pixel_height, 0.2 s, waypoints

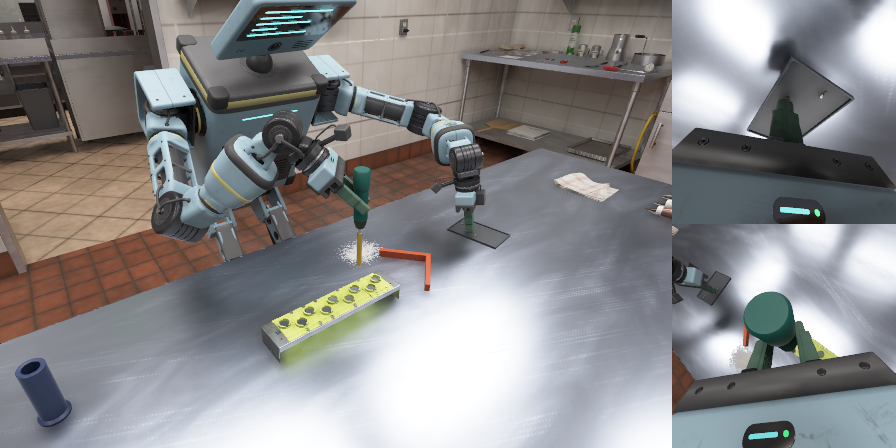R 54 364 722, 73 69 -5, -6 0 -100, 29. L 383 580 997, 19 98 -9, 44 0 90, 0. Base. Camera 601, 0 49 87, 100 0 0

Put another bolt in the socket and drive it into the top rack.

R362202239500499501471 L468226023500500500514 B500500500
